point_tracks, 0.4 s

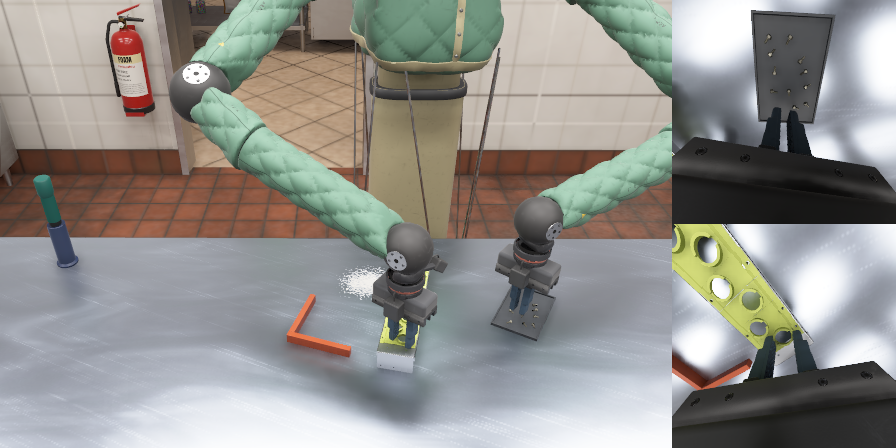R 125 213 1145, 2 83 56, 79 34 -52, 25. L 373 165 1231, 0 83 56, 75 37 -55, 10. Base. Camera 877, 0 -83 -56
0: (404.0, 287.1, 1.078)
1: (391.0, 330.7, 1.157)
2: (411.1, 341.0, 1.134)
10: (529.0, 257.4, 1.164)
11: (525.2, 307.7, 1.223)
12: (511.5, 301.1, 1.239)
base: (0.000, 0.000, 0.000)

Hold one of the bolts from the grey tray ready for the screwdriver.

0: (404.0, 287.3, 1.078)
1: (392.5, 331.6, 1.156)
2: (409.6, 340.4, 1.136)
10: (521.9, 261.8, 1.165)
11: (515.5, 313.3, 1.221)
12: (507.7, 303.6, 1.245)
